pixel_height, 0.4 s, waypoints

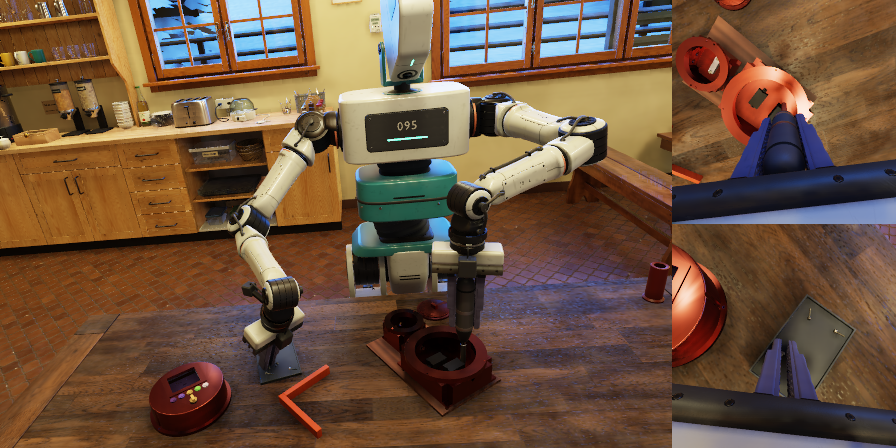R -233 699 837, -30 90 32, 72 0 69, 9. L 206 567 757, -2 100 -1, 98 2 -22, 36. Base. Camera 718, -4 40 92, 100 10 0

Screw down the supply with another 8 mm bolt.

R266361019499500500503 L463319149500500500464 B499500500
